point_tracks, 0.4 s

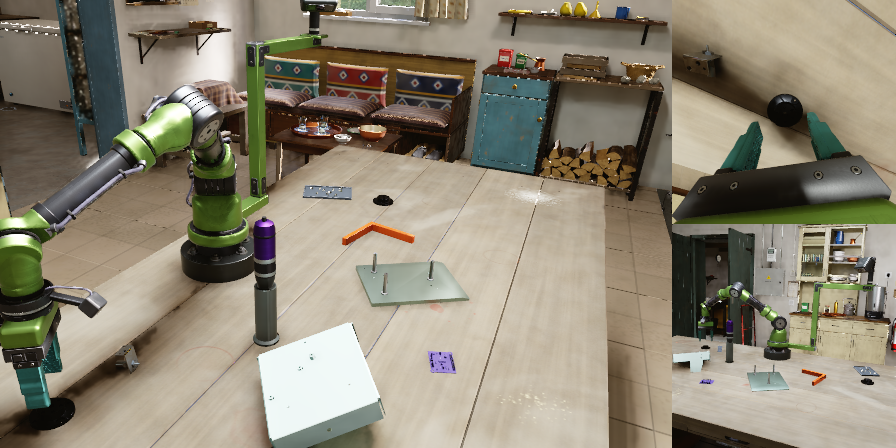R -418 226 778, -4 91 41, 22 41 -88, 63. Camera 1361, 4 -91 -41
0: (27.5, 309.8, 0.728)
1: (50.5, 362.0, 0.814)
2: (35.8, 400.8, 0.741)

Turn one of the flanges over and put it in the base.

0: (29.0, 315.9, 0.733)
1: (47.3, 367.9, 0.817)
2: (41.6, 405.6, 0.747)
